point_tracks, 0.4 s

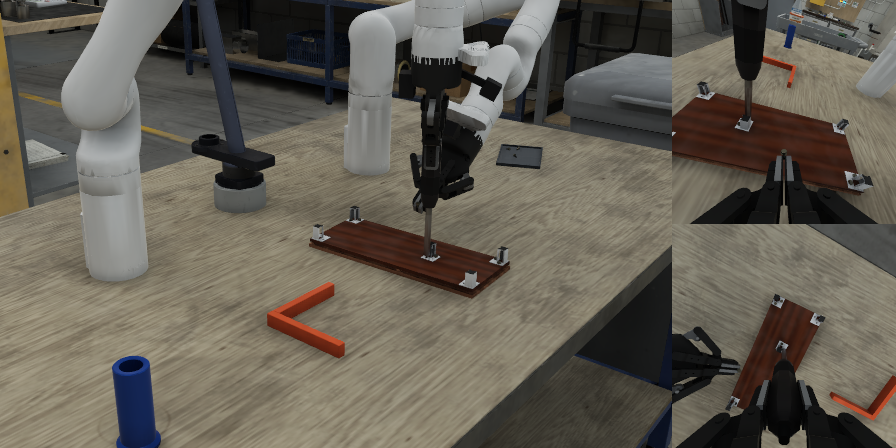R 148 -113 1250, 0 92 38, -21 38 -90, 28. L 152 -43 1406, -52 77 -37, -85 -40 35, 2. Camera 571, 1 -92 -38
0: (435.3, 71.1, 1.204)
1: (433.3, 144.5, 1.272)
2: (430.2, 153.8, 1.228)
10: (455.7, 146.5, 1.451)
11: (417.7, 195.3, 1.410)
12: (428.8, 200.2, 1.402)

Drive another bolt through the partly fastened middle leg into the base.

0: (435.4, 70.4, 1.204)
1: (432.5, 146.5, 1.259)
2: (431.2, 150.4, 1.241)
10: (442.3, 173.2, 1.419)
11: (401.2, 219.4, 1.370)
12: (411.2, 222.5, 1.359)
